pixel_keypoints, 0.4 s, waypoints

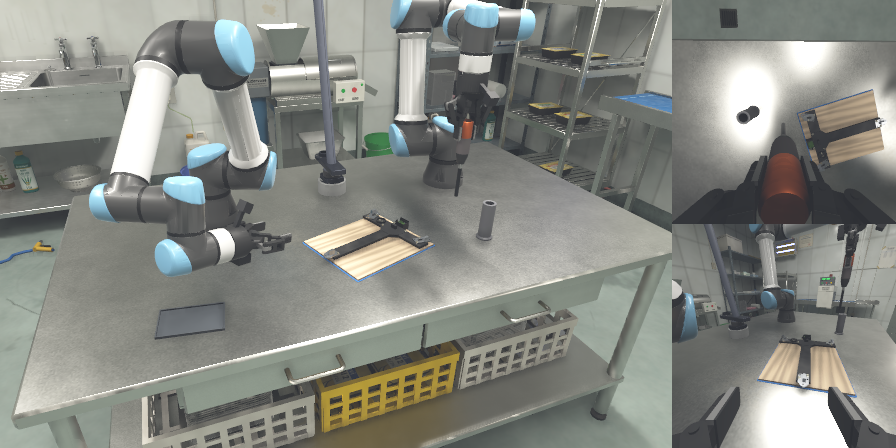R -151 20 1143, 62 -17 76, 77 30 -56, 85. L 334 -241 1215, -1 89 46, -94 15 -31, 35. Camera 700, 0 -88 -48

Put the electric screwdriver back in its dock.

R399526500423501500453521500 L670289521658359525665358516
